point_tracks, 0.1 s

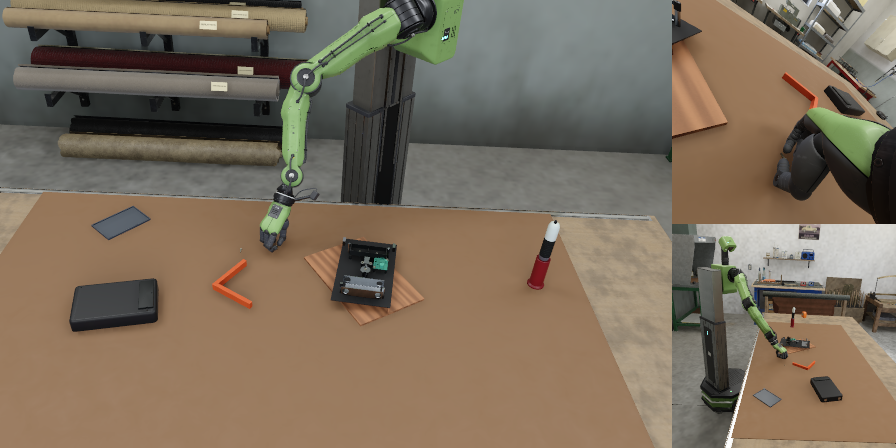R -179 73 1876, -6 82 57, -49 48 -73, 3, tips 18 34 107, 18 60 107, 6 44 74, -10 41 66. Base. Camera 1953, 4 -80 -60
0: (275.6, 214.3, 1.807)
1: (277.5, 245.2, 1.884)
2: (273.2, 249.1, 1.868)
3: (0.018, 0.034, 0.107)
4: (0.018, 0.060, 0.107)
5: (0.006, 0.044, 0.074)
6: (-0.010, 0.041, 0.066)
base: (0.000, 0.000, 0.000)

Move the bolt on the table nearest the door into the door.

0: (275.4, 214.6, 1.808)
1: (277.2, 245.6, 1.885)
2: (272.9, 249.5, 1.868)
6: (-0.010, 0.041, 0.067)
